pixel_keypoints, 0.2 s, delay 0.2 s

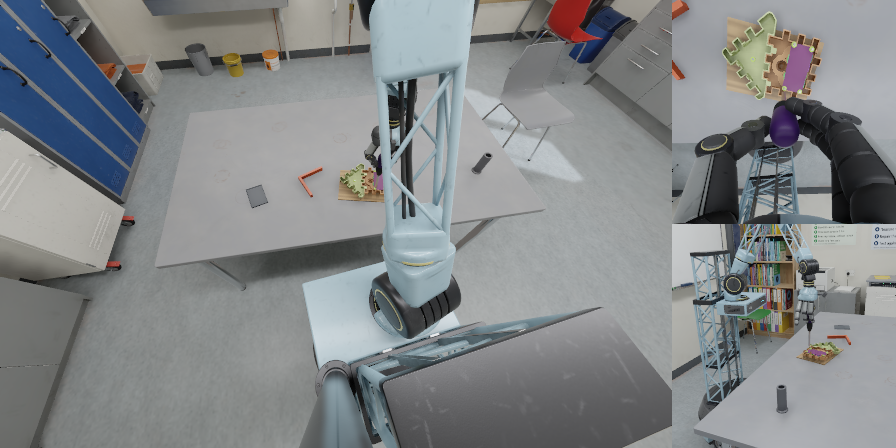R 180 -240 881, 1 48 88, 100 -9 4, 27, tips 0 -26 175, 30 10 178, 0 24 177, -30 95 176. Base. Camera 876, 0 -48 -88

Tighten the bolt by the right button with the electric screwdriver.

R550370510540408510549407509t500523491i500486494m500478492r500500500 B500500500
